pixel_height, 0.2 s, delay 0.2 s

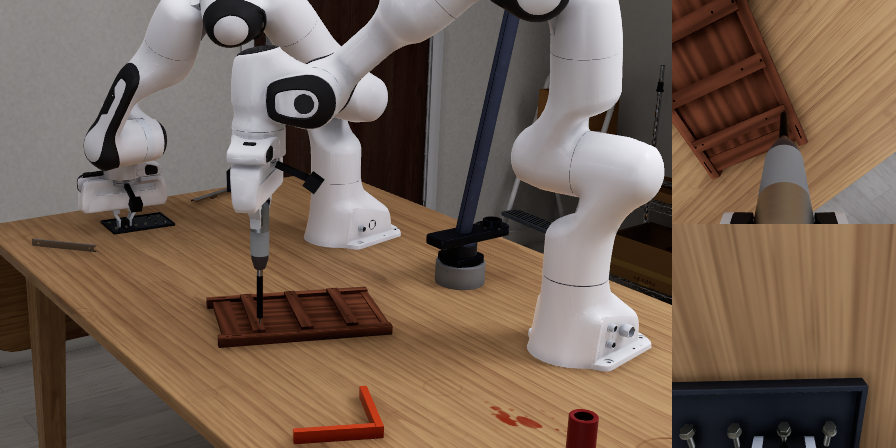R -475 759 2345, 0 100 0, -88 0 -47, 2. L -120 545 1720, 1 100 -1, -19 -1 -98, 32. Camera 774, 0 31 95, 100 -2 0

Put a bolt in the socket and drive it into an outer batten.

R123221014500500500498 L261212237499500499468
